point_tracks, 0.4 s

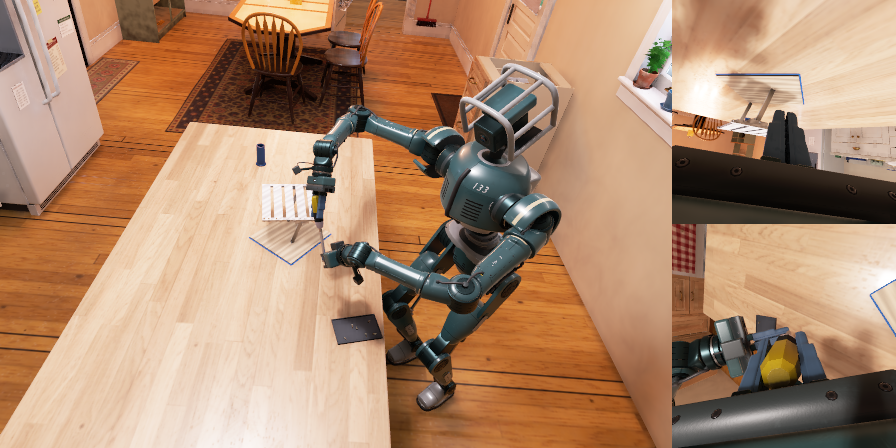R -61 -32 1434, -12 99 7, -51 -12 85, 28. L -32 107 1457, -49 9 87, -84 25 -49, 2. Base. Camera 1180, 9 -76 -64
0: (320.5, 176.0, 1.425)
1: (319.7, 214.0, 1.413)
2: (312.7, 212.4, 1.454)
10: (343.5, 254.8, 1.353)
11: (322.3, 256.6, 1.452)
12: (327.9, 254.7, 1.463)
base: (0.000, 0.000, 0.000)

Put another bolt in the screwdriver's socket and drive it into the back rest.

0: (320.7, 176.0, 1.425)
1: (318.9, 213.8, 1.419)
2: (313.8, 212.7, 1.448)
10: (345.8, 254.1, 1.356)
11: (322.9, 256.4, 1.451)
12: (327.9, 254.6, 1.462)
